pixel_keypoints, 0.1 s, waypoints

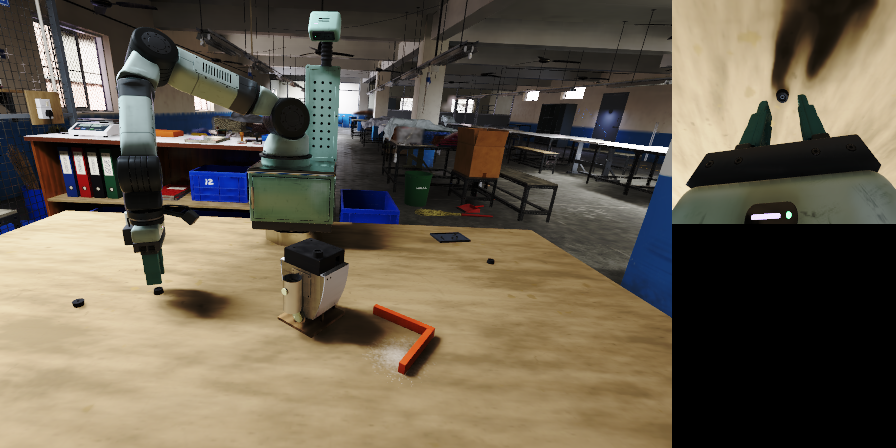R -400 111 754, -4 95 32, 33 32 -89, 38. Camera 413, 4 -95 -32

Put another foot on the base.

R314501505323569501319585509
